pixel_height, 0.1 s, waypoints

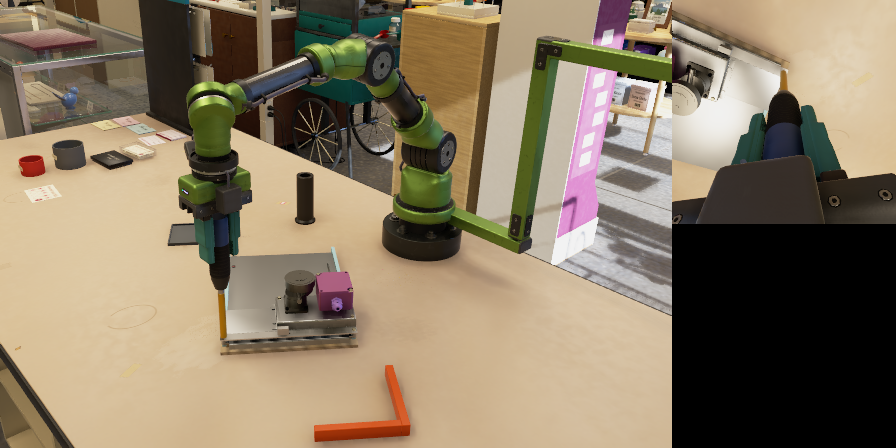R -168 471 878, -1 100 1, -75 0 -66, 32. Camera 658, 1 44 90, 100 -2 0

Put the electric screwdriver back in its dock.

R218251183500501499490
